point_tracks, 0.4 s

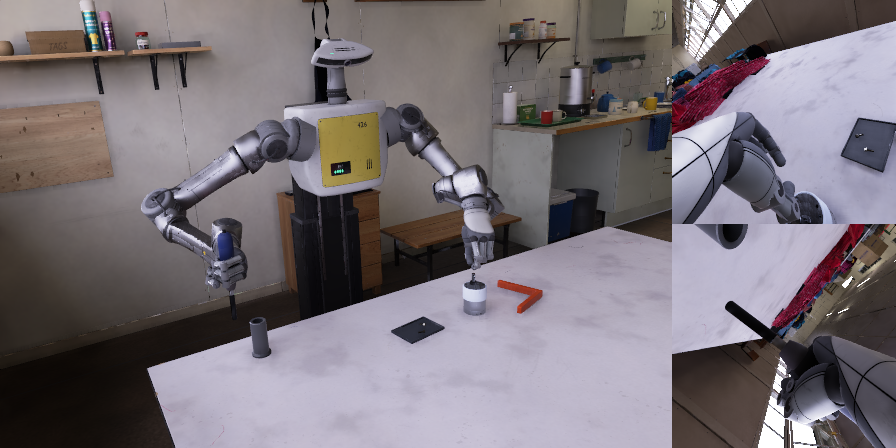R -277 128 1117, -46 32 -83, 89 18 -42, 0, tips 23 64 115, 22 41 72, 6 41 72, -10 35 70. L 355 110 1349, 0 96 26, -6 -26 96, 11, tips 16 -31 122, 18 -70 124, 7 -47 80, -11 -44 71. Base. Camera 1427, -7 -95 -29
0: (240.4, 261.0, 1.216)
1: (202.9, 281.3, 1.121)
2: (210.1, 283.3, 1.113)
3: (0.023, 0.064, 0.115)
4: (0.022, 0.041, 0.072)
5: (0.006, 0.041, 0.072)
6: (-0.010, 0.035, 0.070)
10: (474.7, 220.5, 1.317)
11: (469.6, 263.1, 1.364)
12: (473.3, 267.2, 1.334)
13: (0.016, -0.031, 0.122)
14: (0.018, -0.070, 0.124)
15: (0.007, -0.047, 0.080)
16: (-0.011, -0.044, 0.071)
base: (0.000, 0.000, 0.000)

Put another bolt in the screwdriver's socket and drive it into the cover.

0: (242.0, 258.9, 1.218)
1: (204.7, 279.3, 1.123)
2: (212.0, 281.3, 1.115)
3: (0.024, 0.071, 0.111)
4: (0.022, 0.047, 0.062)
5: (0.006, 0.049, 0.061)
6: (-0.010, 0.046, 0.055)
10: (475.7, 219.9, 1.320)
11: (470.5, 262.5, 1.366)
12: (474.2, 266.4, 1.337)
13: (0.016, -0.032, 0.122)
14: (0.018, -0.069, 0.123)
base: (0.004, -0.018, 0.001)
